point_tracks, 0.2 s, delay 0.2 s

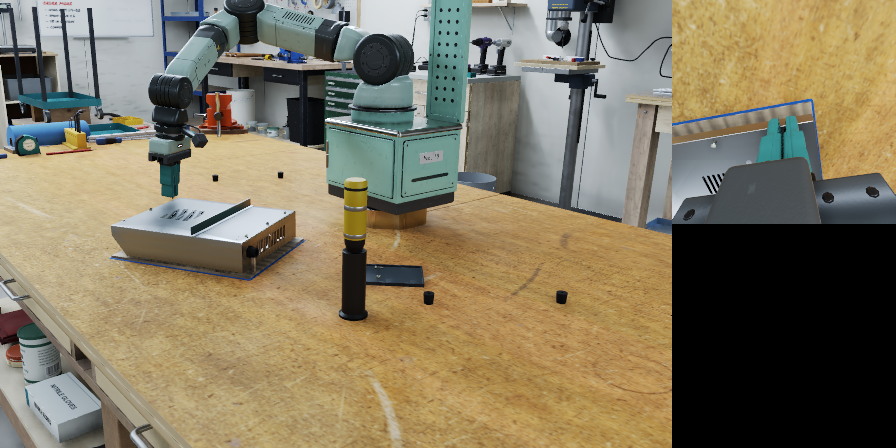R -376 -76 1503, -9 95 31, 36 -26 90, 6. Camera 1217, 1 -96 -29
0: (169.4, 137.3, 1.465)
1: (165.4, 190.8, 1.491)
2: (172.2, 188.3, 1.515)

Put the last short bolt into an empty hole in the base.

0: (170.0, 140.0, 1.466)
1: (166.7, 193.1, 1.495)
2: (171.9, 191.2, 1.513)
